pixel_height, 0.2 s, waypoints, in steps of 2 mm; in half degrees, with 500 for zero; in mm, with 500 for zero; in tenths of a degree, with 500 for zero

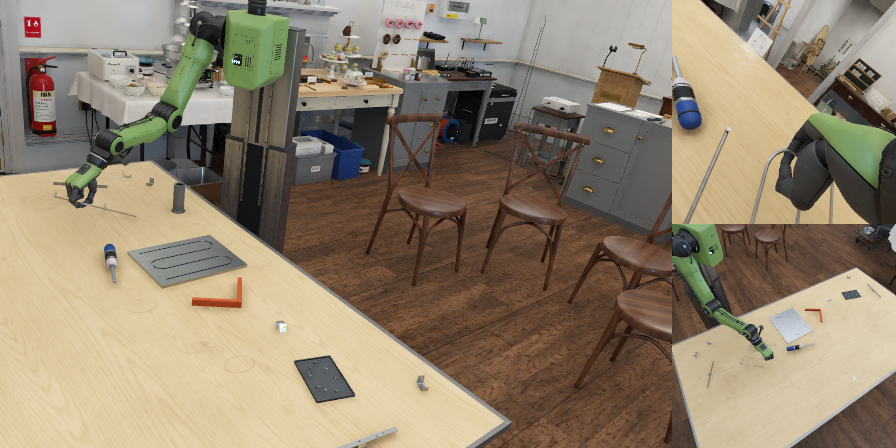R -671 813 1700, -3 100 -4, -54 -5 -84, 0, tips 17 41 106, 19 50 108, 7 45 63, -10 43 56. Base. Camera 1657, 6 40 91, 99 -15 0

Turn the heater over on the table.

R081217404500500500501t502509494i502491494m500500499r500501499 B500500500
